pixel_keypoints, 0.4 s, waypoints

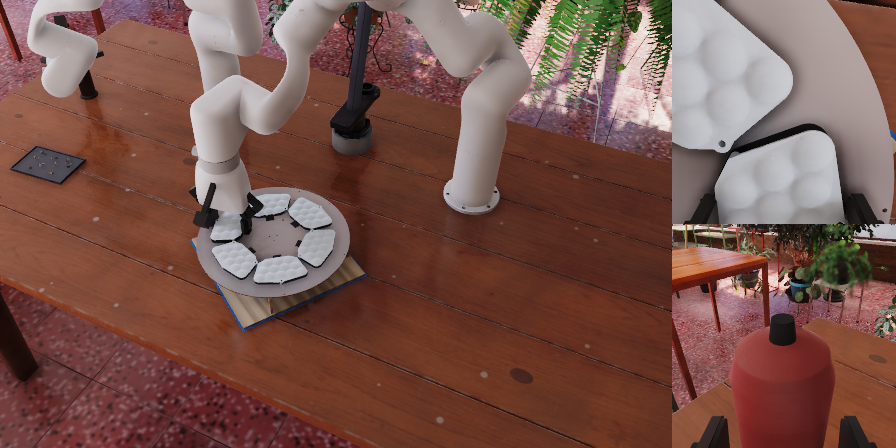R -676 -448 1704, -21 -48 85, 98 -16 15, 59. L -218 -10 1340, 0 71 70, -95 -22 23, 66. Camera 1015, 0 -71 -70

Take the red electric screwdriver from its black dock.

R234259501235242503245240499 L387426501371485502416501500
